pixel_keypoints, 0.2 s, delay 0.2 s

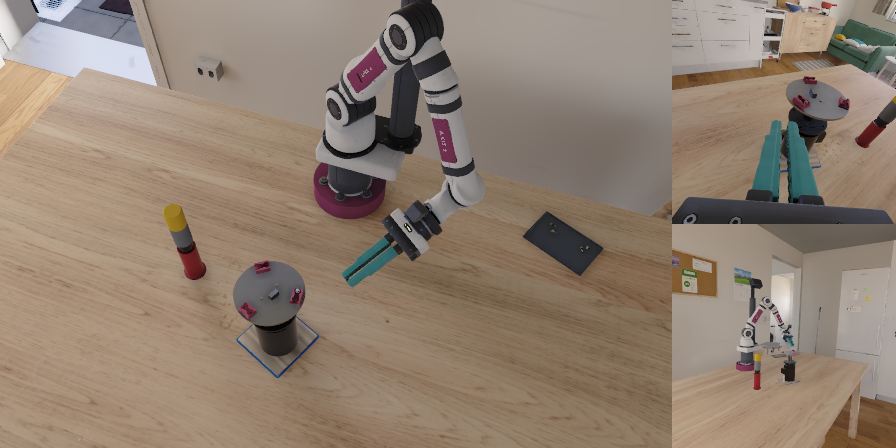R 27 91 1031, -79 62 4, -55 -73 40, 6. Camera 1118, -1 -58 -82

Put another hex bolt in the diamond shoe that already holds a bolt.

R527534489471599476465585476
